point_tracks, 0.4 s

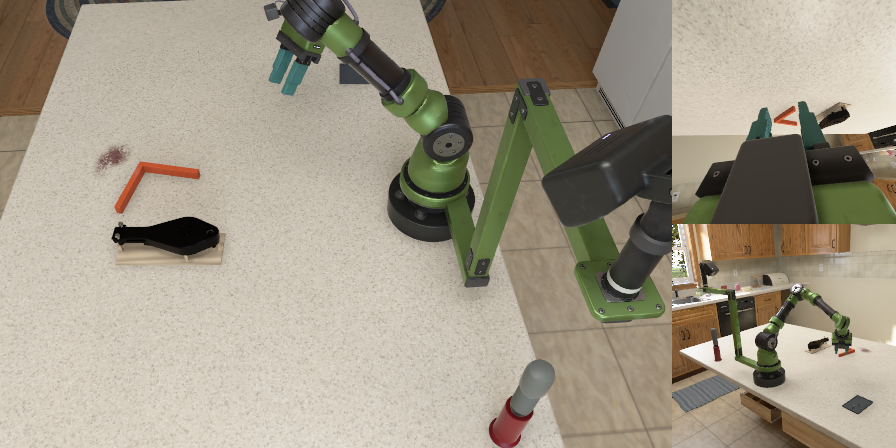R -112 -297 1232, -43 78 45, 58 62 -53, 40. Camera 891, 0 -64 -77
0: (305.0, 29.2, 1.178)
1: (274.2, 75.1, 1.248)
2: (289.3, 89.3, 1.216)

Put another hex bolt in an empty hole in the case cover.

0: (330.8, 15.2, 1.214)
1: (307.6, 59.8, 1.303)
2: (320.2, 74.1, 1.269)
